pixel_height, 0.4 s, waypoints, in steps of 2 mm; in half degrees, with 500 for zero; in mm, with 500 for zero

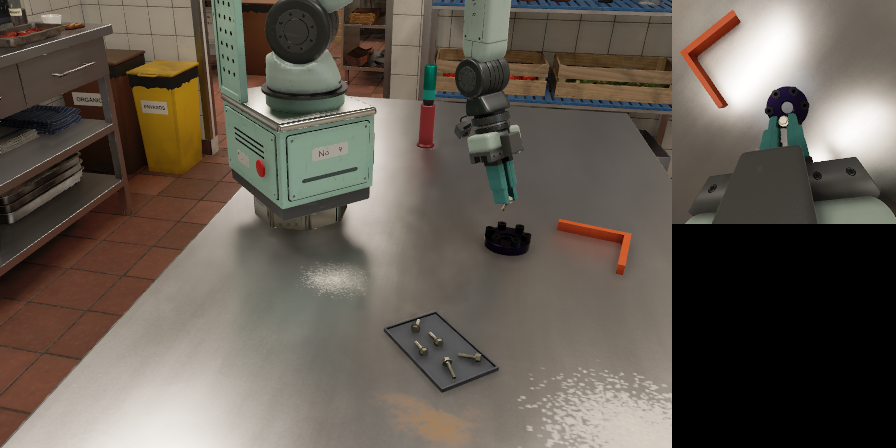R 314 465 1011, 23 93 -29, -78 0 -63, 13. Camera 1318, 0 46 89, 100 0 0

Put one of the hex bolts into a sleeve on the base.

R503205413494501495487
